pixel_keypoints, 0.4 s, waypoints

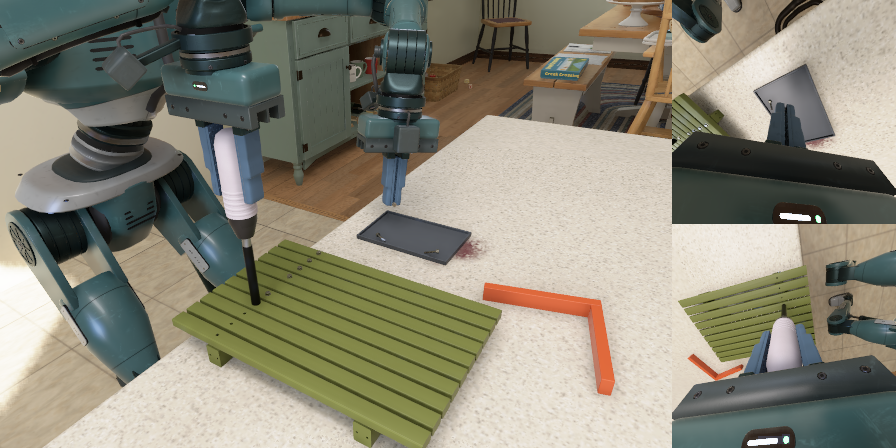R -101 -39 510, 5 88 48, -82 -23 52, 33. L 86 -42 764, -5 94 35, 97 -4 24, 2. Base. Camera 394, -4 -87 -48

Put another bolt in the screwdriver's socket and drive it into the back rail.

R380257495408440514394434480 L567353503549473441538468448
